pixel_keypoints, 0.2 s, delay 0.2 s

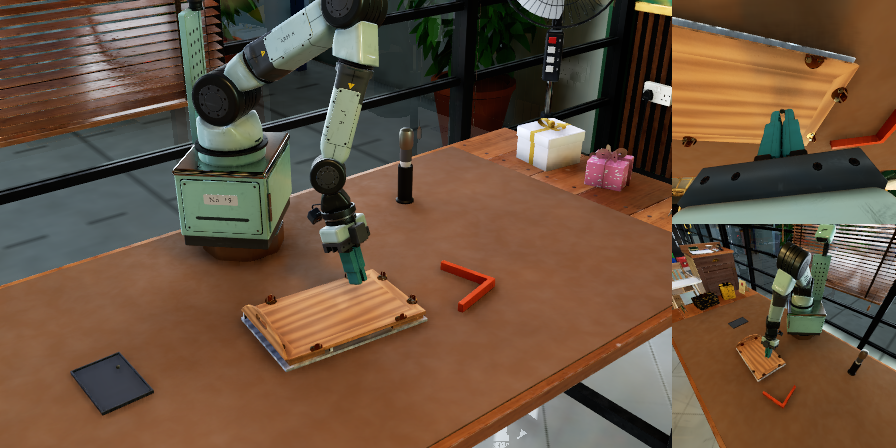R 43 108 1588, 26 93 26, 62 -37 70, 6. Camera 875, -2 -89 -45

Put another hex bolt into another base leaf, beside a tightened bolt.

R518491501517572514524567510
